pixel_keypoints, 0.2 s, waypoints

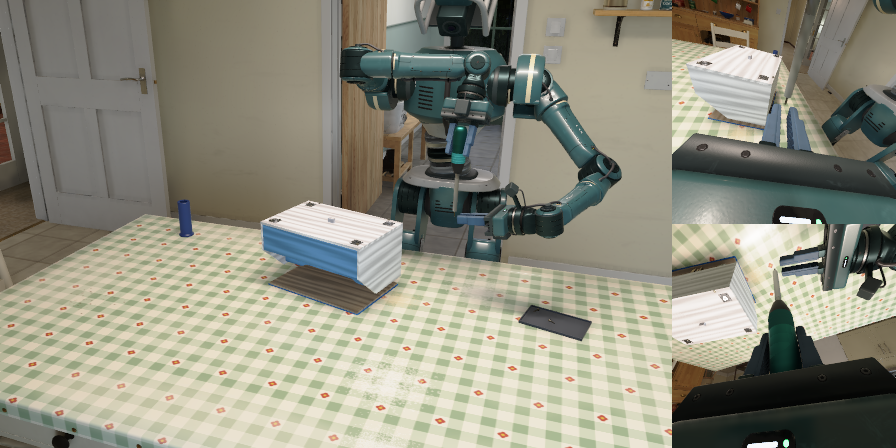R 292 -177 1459, -23 97 -3, 85 19 -50, 34. L 318 -13 1515, -83 -4 56, 55 -30 78, 10. Base. Camera 757, 0 -93 -36

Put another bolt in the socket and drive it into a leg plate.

R627313498611384493620385504 L685496489639498492634503491 B500500500
